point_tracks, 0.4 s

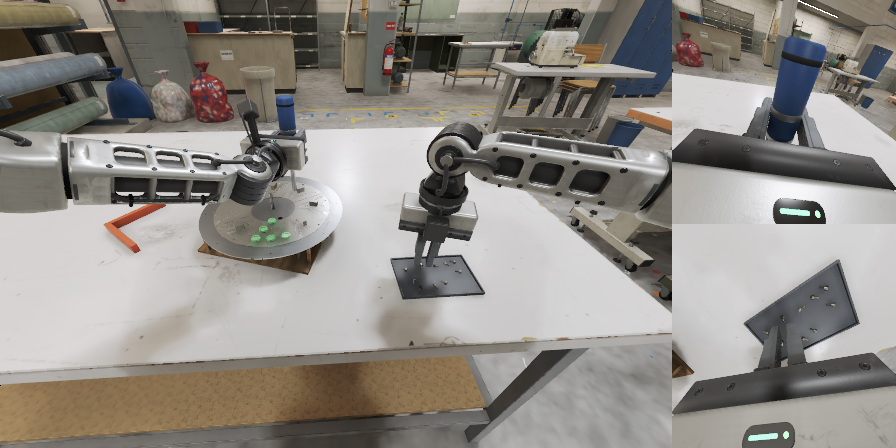R 163 63 492, 0 79 61, 96 16 -22, 9. L -94 -192 568, 19 -60 78, 98 11 -15, 34. Base. Head -4 38. Camera 391, 0 -79 -62
0: (438.2, 202.8, 0.418)
1: (414.8, 255.5, 0.495)
2: (431.2, 258.6, 0.489)
10: (269.4, 155.8, 0.475)
11: (303.0, 133.9, 0.564)
12: (278.8, 132.3, 0.572)
base: (0.000, 0.000, 0.000)
head: (-0.072, 0.665)

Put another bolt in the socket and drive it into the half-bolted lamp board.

0: (438.1, 207.1, 0.422)
1: (414.7, 258.5, 0.499)
2: (431.1, 261.2, 0.494)
10: (269.5, 155.7, 0.475)
11: (295.3, 133.3, 0.567)
12: (286.3, 132.7, 0.570)
